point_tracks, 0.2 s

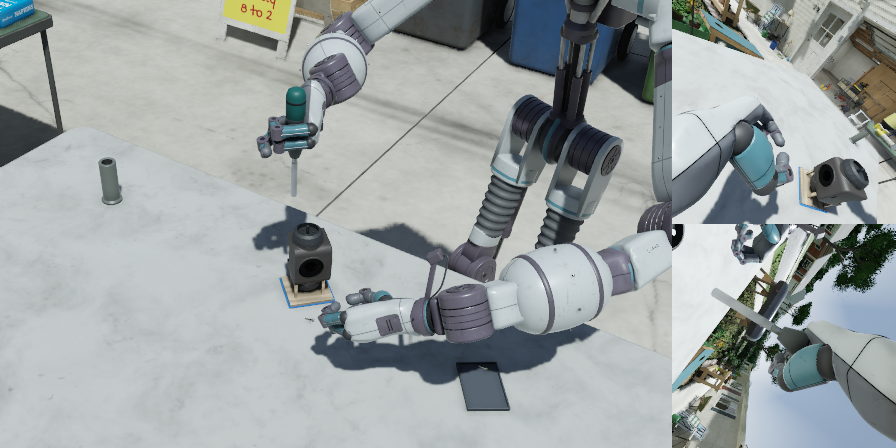R -146 -155 1437, -89 24 -39, 46 52 -72, 0, tips 47 75 129, 29 48 84, 8 48 83. L 10 145 1468, -45 -13 88, 84 -41 36, 3, tips 24 -41 133, 27 -75 135, 9 -54 93. Base. Camera 1112, 5 -80 -60
0: (313.4, 123.2, 1.484)
1: (250.8, 133.6, 1.445)
2: (255.1, 138.5, 1.430)
3: (0.047, 0.075, 0.129)
4: (0.029, 0.048, 0.084)
5: (0.008, 0.048, 0.083)
10: (372.7, 318.2, 1.362)
11: (345.7, 299.8, 1.472)
12: (335.3, 305.5, 1.464)
13: (0.024, -0.041, 0.133)
14: (0.027, -0.075, 0.135)
15: (0.009, -0.054, 0.093)
base: (0.000, 0.000, 0.000)

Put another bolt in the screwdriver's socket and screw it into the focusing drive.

0: (301.4, 108.7, 1.511)
1: (239.4, 118.5, 1.474)
2: (243.3, 123.3, 1.459)
3: (0.046, 0.078, 0.127)
4: (0.030, 0.055, 0.073)
5: (0.008, 0.055, 0.072)
10: (368.5, 311.4, 1.359)
11: (345.1, 304.1, 1.473)
12: (334.7, 309.5, 1.465)
13: (0.024, -0.042, 0.133)
